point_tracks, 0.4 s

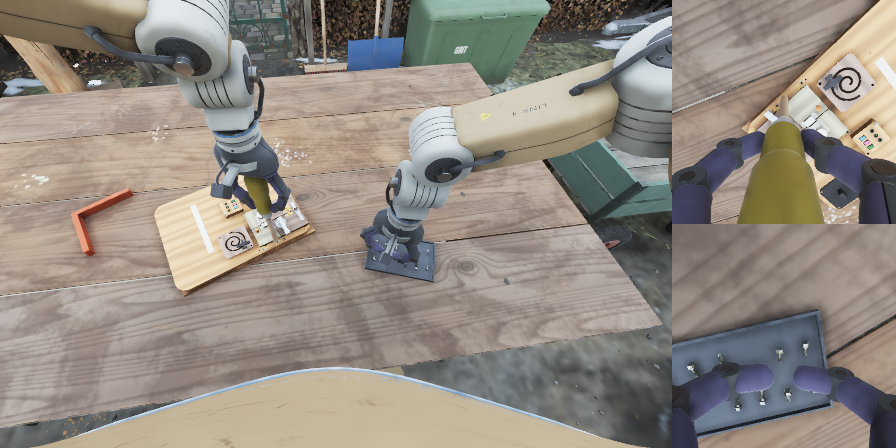R 105 65 611, -7 52 85, -89 -42 18, 12, tips 0 -15 129, 0 14 130. L -132 -35 509, 0 55 84, -98 -16 10, 22, tips 0 19 146, 0 -20 146. Base. Head 0 57. Camera 575, 0 -54 -84
0: (398.4, 224.5, 0.508)
1: (390.6, 256.3, 0.608)
2: (376.9, 249.8, 0.614)
3: (0.000, -0.015, 0.129)
4: (0.000, 0.014, 0.130)
10: (244.3, 153.3, 0.409)
11: (250.8, 201.8, 0.511)
12: (273.0, 205.4, 0.507)
13: (0.000, 0.019, 0.146)
14: (0.000, -0.020, 0.146)
base: (0.000, 0.000, 0.000)
head: (-0.001, 0.994)

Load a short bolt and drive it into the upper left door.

0: (396.9, 227.3, 0.516)
1: (390.2, 258.1, 0.616)
2: (376.8, 251.8, 0.622)
10: (244.2, 152.8, 0.408)
11: (254.6, 202.1, 0.510)
12: (269.0, 204.4, 0.507)
13: (0.000, -0.011, 0.131)
14: (0.000, 0.024, 0.117)
